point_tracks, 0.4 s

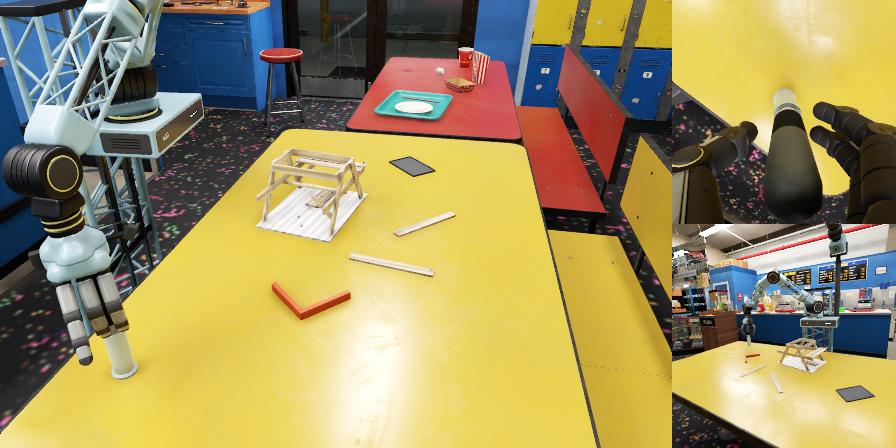R -420 160 923, 9 87 49, 46 40 -79, 62, tips 0 -44 176, 30 41 178, 0 41 178, -30 124 157. Base. Camera 729, -1 -87 -49
0: (77.0, 256.6, 0.864)
1: (97.3, 300.8, 0.956)
2: (101.8, 325.7, 0.891)
3: (0.000, -0.044, 0.176)
4: (0.030, 0.041, 0.178)
5: (0.000, 0.041, 0.178)
6: (-0.030, 0.124, 0.157)
base: (0.000, 0.000, 0.000)

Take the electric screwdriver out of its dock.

0: (77.9, 257.3, 0.864)
1: (97.8, 301.5, 0.955)
2: (102.8, 326.2, 0.891)
4: (0.030, 0.040, 0.178)
